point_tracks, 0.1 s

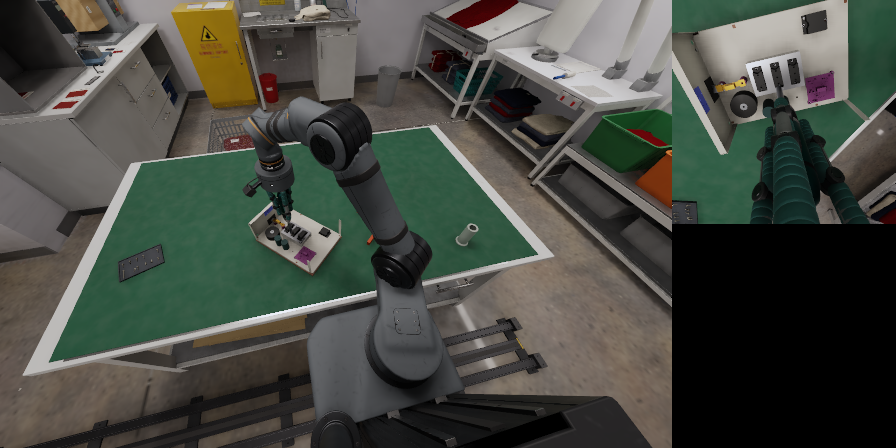R -170 -42 761, 0 61 80, 100 3 -2, 30. Base. Camera 772, 0 -60 -80
0: (277.8, 184.5, 0.666)
1: (277.7, 210.5, 0.762)
2: (292.2, 211.0, 0.760)
base: (0.000, 0.000, 0.000)

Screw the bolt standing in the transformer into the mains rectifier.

0: (278.0, 184.5, 0.664)
1: (282.1, 210.7, 0.760)
2: (288.1, 210.9, 0.759)
